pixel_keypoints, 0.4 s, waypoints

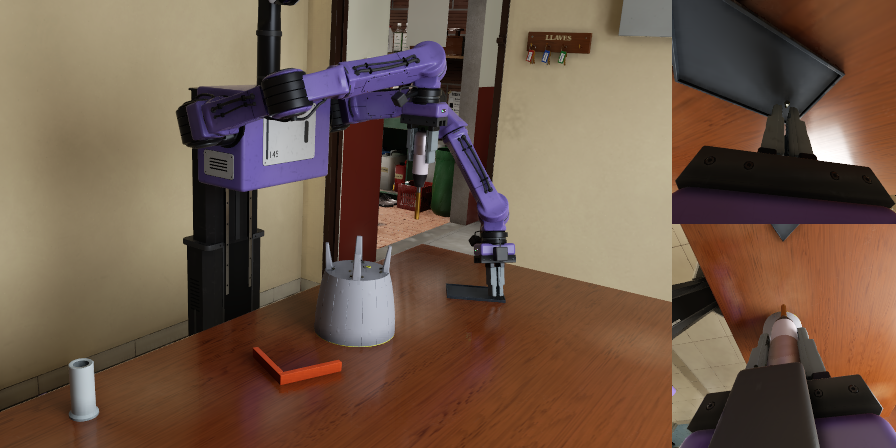R 194 -154 1548, -4 97 25, 80 18 -57, 36. L 410 173 1740, 2 100 -4, 98 -1 20, 8. Base. Camera 619, 4 -97 -26

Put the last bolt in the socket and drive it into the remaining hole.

R587318500575396498592399502 L656531500663600501651601500
